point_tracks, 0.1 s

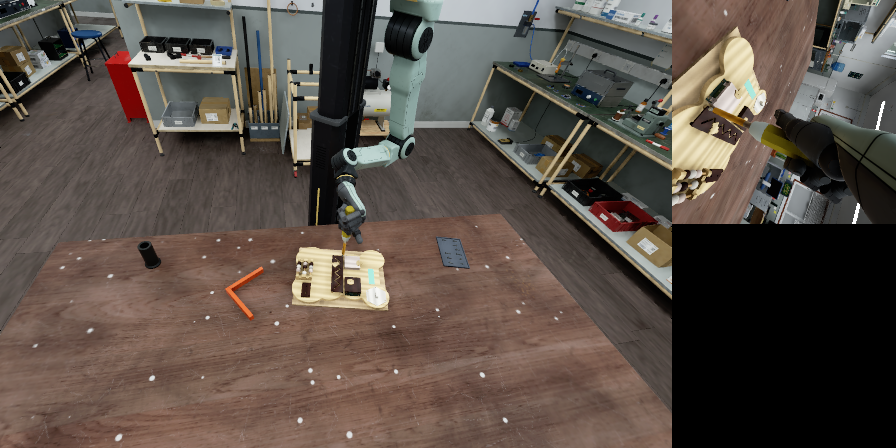R -2 35 926, -57 76 -31, 82 50 -29, 0, tips 80 115 95, 28 41 86, 7 39 69, -16 37 60. Base. Camera 1592, 9 -73 -68
0: (356.2, 205.2, 0.963)
1: (331.8, 232.9, 0.929)
2: (337.1, 236.2, 0.923)
3: (0.080, 0.115, 0.095)
4: (0.028, 0.041, 0.086)
5: (0.007, 0.039, 0.069)
6: (-0.016, 0.037, 0.060)
base: (0.000, 0.000, 0.000)

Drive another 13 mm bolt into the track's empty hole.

0: (357.9, 201.2, 0.952)
1: (332.8, 228.8, 0.919)
2: (338.1, 232.2, 0.913)
3: (0.079, 0.114, 0.096)
4: (0.029, 0.041, 0.083)
5: (0.006, 0.042, 0.068)
6: (-0.016, 0.042, 0.058)
